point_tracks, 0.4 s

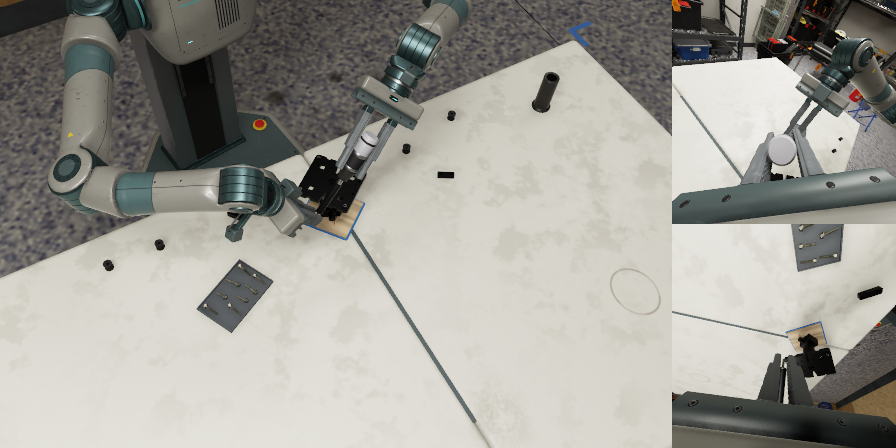R -48 -16 1389, 42 17 89, -57 -71 41, 12. L 30 -109 1333, -49 86 13, -85 -44 -28, 33. Base. Camera 2128, 1 -53 -85
0: (281.6, 203.6, 1.283)
1: (315.5, 220.8, 1.383)
2: (306.7, 209.6, 1.396)
10: (381.2, 111.4, 1.317)
11: (338.7, 160.2, 1.326)
12: (361.9, 172.9, 1.341)
base: (0.000, 0.000, 0.000)

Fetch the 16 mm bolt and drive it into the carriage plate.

0: (277.3, 209.8, 1.289)
1: (311.9, 227.1, 1.389)
2: (302.0, 214.5, 1.403)
10: (383.4, 105.3, 1.311)
11: (344.8, 156.8, 1.323)
12: (361.8, 165.7, 1.334)
